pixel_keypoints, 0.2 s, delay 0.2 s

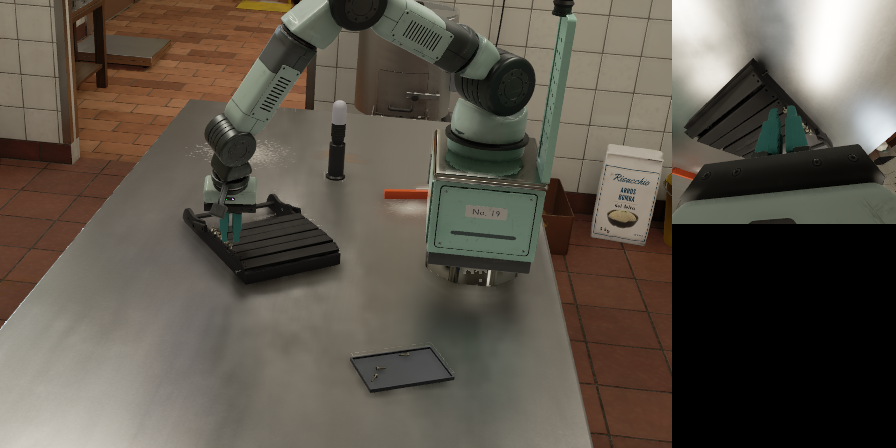R -201 17 1807, -7 74 67, -100 -3 -7, 11. Camera 874, 6 -90 -42

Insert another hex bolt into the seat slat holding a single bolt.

R408421466410497468392501460
